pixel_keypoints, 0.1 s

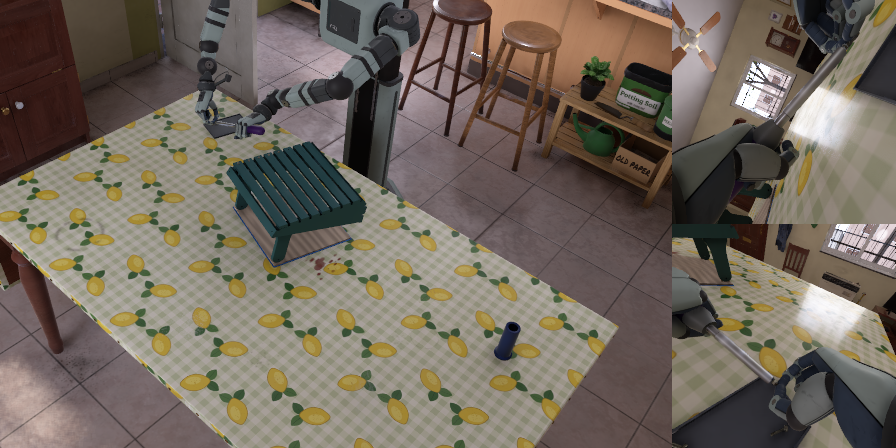R -434 -360 2395, 39 79 48, -57 61 -55, 0, tips 15 35 90, 16 45 91, 6 38 53, -8 36 47. L -329 -282 2319, -27 95 15, 62 5 78, 0, tips 30 -53 87, 17 -30 59, 4 -29 58, -7 -27 54. Base. Camera 1449, 7 -72 -69

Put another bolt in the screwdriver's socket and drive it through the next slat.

R363305500380346500377351499t503515491i503485489m500501501r500500500 L414327500407378500403377500t499499499i502492489m500491491r499491489 B500500500
